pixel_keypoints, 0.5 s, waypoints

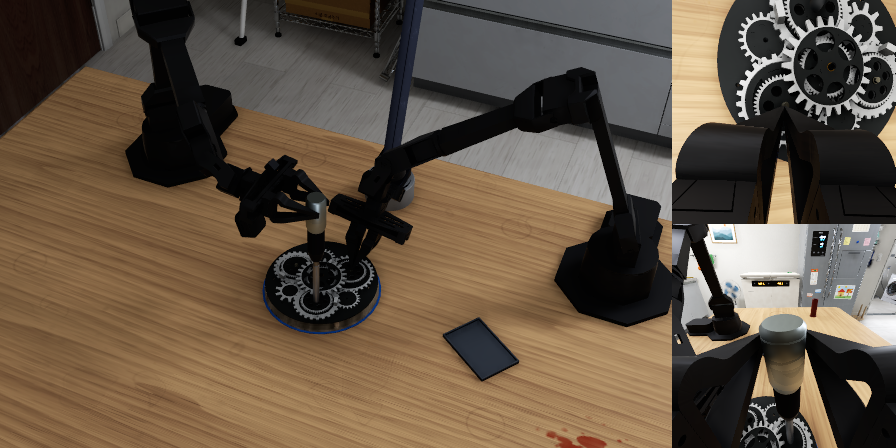R -30 -25 1484, 89 37 -26, -44 57 -69, 34. L 35 69 1671, -28 86 43, -89 -40 23, 0. Camera 1231, -1 -73 -68

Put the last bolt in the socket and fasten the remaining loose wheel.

R417436500487465498474487502 L537470500512550500524559500
